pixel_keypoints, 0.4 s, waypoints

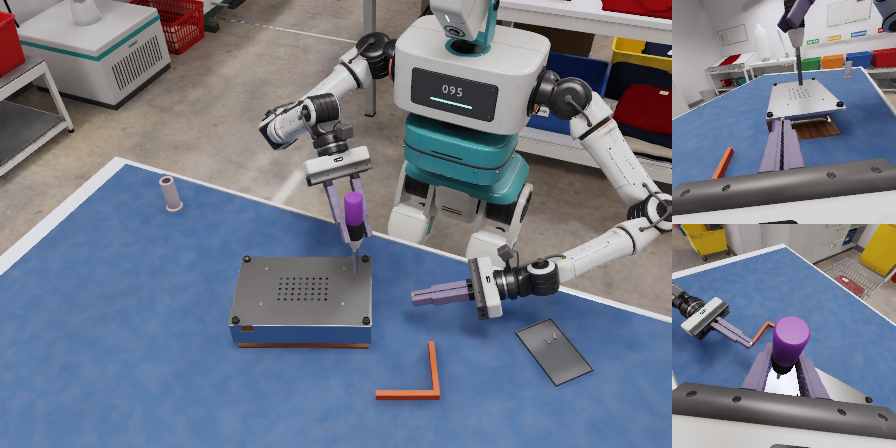R 42 20 1164, 28 96 1, -94 27 -21, 36. L 174 159 1241, -96 19 21, 2 -70 72, 2. Base. Camera 1111, -5 -71 -70

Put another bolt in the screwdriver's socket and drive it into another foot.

R545440475567526471558530477 L655603516599614501600623505 B500500500
